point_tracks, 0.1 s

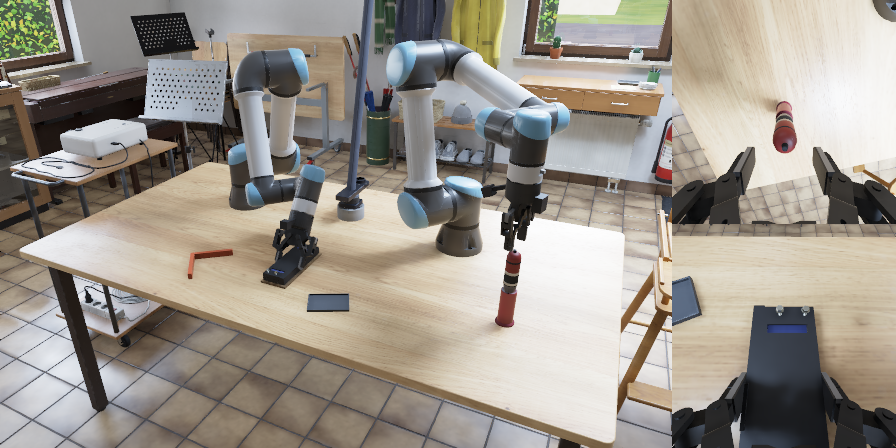R -139 112 1574, -25 96 -10, -89 -19 42, 72. L 424 32 1227, 2 90 44, 67 -34 66, 62. Camera 819, -2 -90 -44
0: (299.0, 221.8, 1.586)
1: (302.0, 263.3, 1.555)
2: (276.2, 256.7, 1.593)
10: (521.7, 189.6, 1.174)
11: (522.5, 230.6, 1.254)
12: (506.9, 243.0, 1.199)

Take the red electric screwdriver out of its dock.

0: (299.0, 221.7, 1.586)
1: (300.4, 262.8, 1.557)
2: (277.7, 257.1, 1.591)
10: (521.6, 189.8, 1.174)
11: (522.4, 230.7, 1.254)
12: (506.8, 243.2, 1.200)
